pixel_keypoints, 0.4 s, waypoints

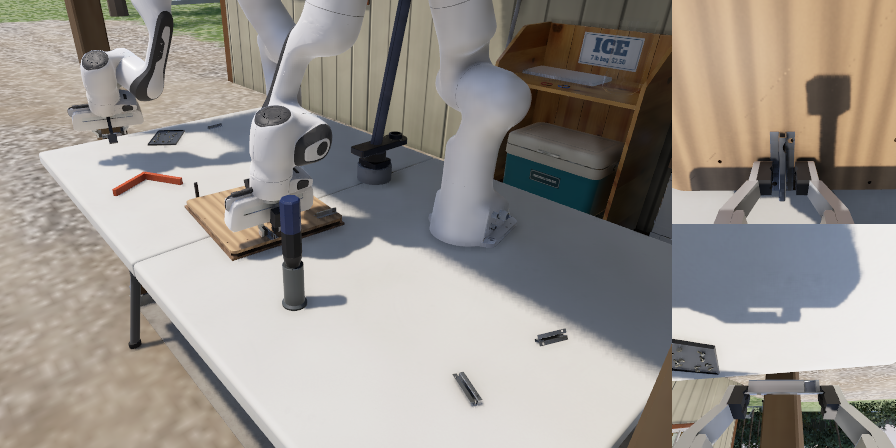R -712 -292 1580, -21 55 81, -91 20 -37, 57. L -149 10 1124, -10 77 62, 83 -28 49, 18. Camera 587, 0 -88 -48

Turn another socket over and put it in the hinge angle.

R269270424289326416264331415 L425413468436473479420485474
